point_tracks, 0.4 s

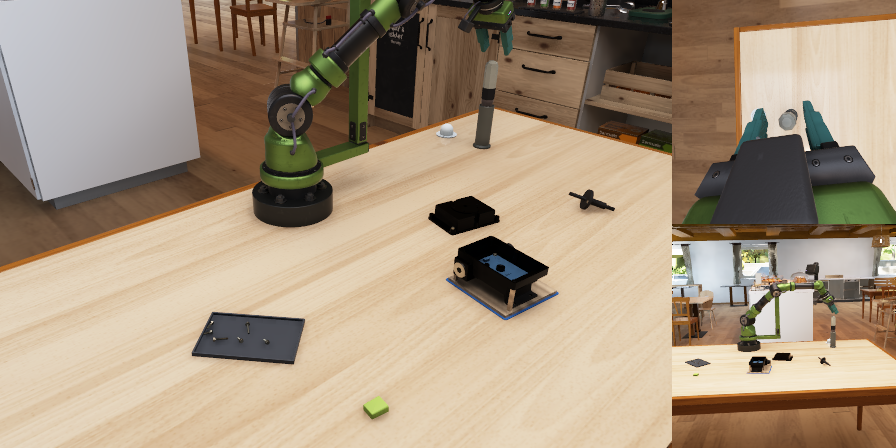R 403 -446 1426, 34 55 76, 76 31 -57, 52. Camera 553, 0 -88 -48
0: (488.8, 5.4, 1.334)
1: (482.3, 43.7, 1.446)
2: (508.8, 47.5, 1.405)

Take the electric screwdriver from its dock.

0: (488.3, 10.4, 1.339)
1: (481.8, 48.2, 1.451)
2: (508.2, 52.1, 1.410)
